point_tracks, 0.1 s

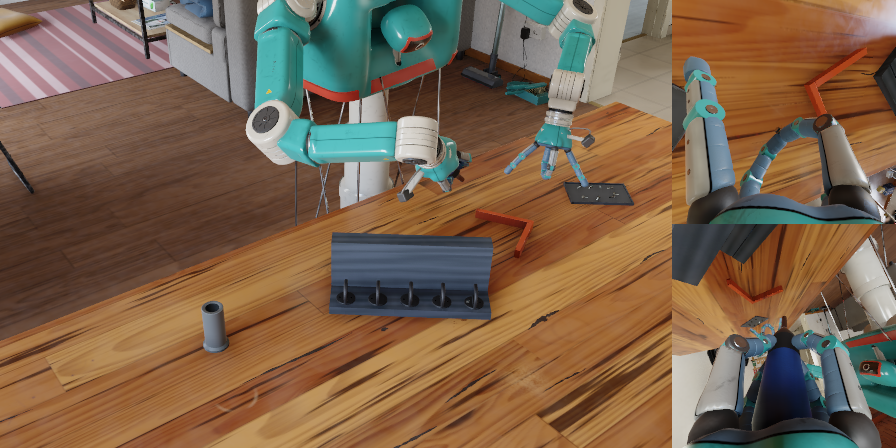R 212 -107 1447, 37 14 92, -12 -97 20, 28, tips 0 -20 123, 20 0 123, 0 21 123, -22 0 122. L 479 -103 1746, -17 96 21, -10 20 -97, 0, tips 0 4 110, 90 0 114, 0 -5 110, -86 0 117. Base. Camera 1702, 0 -84 -54
0: (430.1, 152.5, 1.336)
1: (448.2, 178.8, 1.442)
2: (444.4, 154.6, 1.451)
3: (0.000, -0.020, 0.123)
4: (0.020, 0.000, 0.123)
5: (0.000, 0.021, 0.123)
6: (-0.022, 0.000, 0.122)
10: (555.8, 126.4, 1.720)
11: (544.5, 178.8, 1.736)
12: (543.1, 177.6, 1.756)
13: (0.000, 0.004, 0.110)
14: (0.090, 0.000, 0.114)
15: (0.000, -0.005, 0.110)
16: (-0.086, 0.000, 0.117)
base: (0.000, 0.000, 0.000)

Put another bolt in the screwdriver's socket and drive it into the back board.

0: (431.5, 151.8, 1.345)
1: (448.9, 174.3, 1.452)
2: (446.2, 157.7, 1.458)
3: (0.001, 0.012, 0.101)
4: (-0.022, -0.001, 0.087)
5: (0.005, -0.021, 0.088)
6: (0.016, -0.001, 0.092)
10: (544.0, 126.7, 1.708)
11: (530.4, 178.9, 1.715)
12: (531.9, 179.1, 1.733)
13: (0.000, 0.004, 0.109)
15: (0.000, -0.002, 0.108)
